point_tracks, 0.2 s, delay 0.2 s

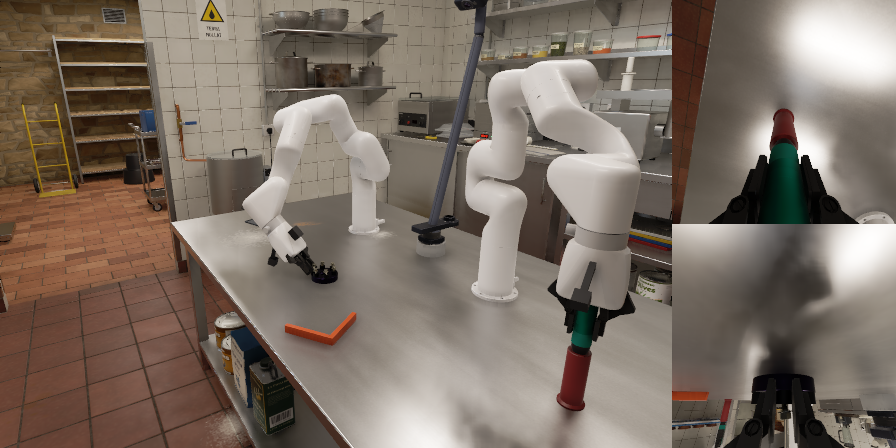R -90 130 1380, 65 76 -1, 36 -30 88, 16. L 440 173 775, 1 95 31, -78 -19 60, 33. Camera 584, -2 -95 -31
0: (281.9, 235.1, 1.381)
1: (304.0, 266.4, 1.364)
2: (308.8, 262.1, 1.395)
10: (595.7, 258.2, 0.738)
11: (567.7, 316.3, 0.791)
12: (601.1, 325.9, 0.759)

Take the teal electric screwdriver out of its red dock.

0: (281.9, 235.0, 1.381)
1: (305.1, 265.4, 1.371)
2: (307.8, 263.0, 1.388)
10: (599.4, 235.7, 0.725)
11: (581.1, 299.1, 0.769)
12: (594.1, 302.4, 0.756)
